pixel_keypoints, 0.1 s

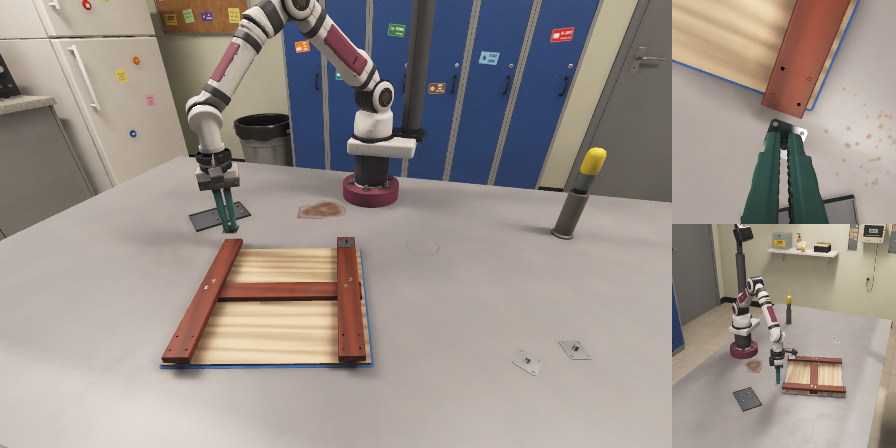R -247 0 725, 2 85 52, -97 15 -21, 6. Camera 434, -2 -85 -52

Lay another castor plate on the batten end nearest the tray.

R382427498397498498389500500
